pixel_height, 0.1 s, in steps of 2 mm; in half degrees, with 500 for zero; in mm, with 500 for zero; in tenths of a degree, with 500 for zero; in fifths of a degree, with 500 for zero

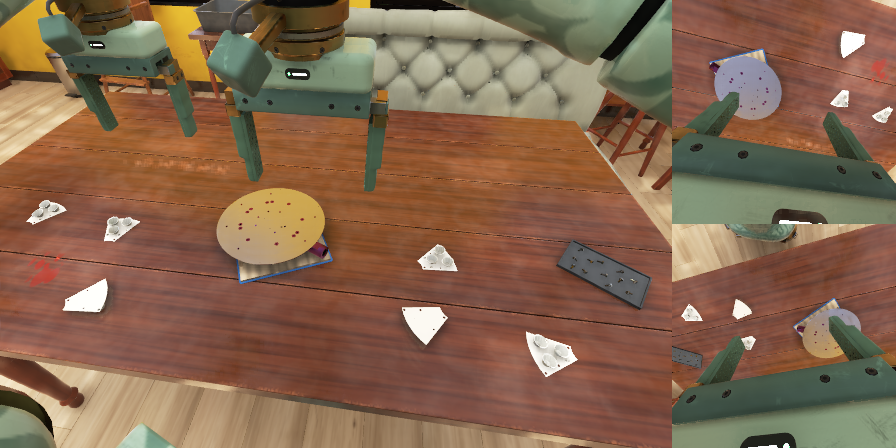R -25 201 276, 0 100 0, -99 0 14, 110. L -262 224 420, 0 100 0, -99 0 14, 110. Base. Head 27 45. Camera 1303, 0 71 70, 100 0 0

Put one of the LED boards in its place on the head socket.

B501502501
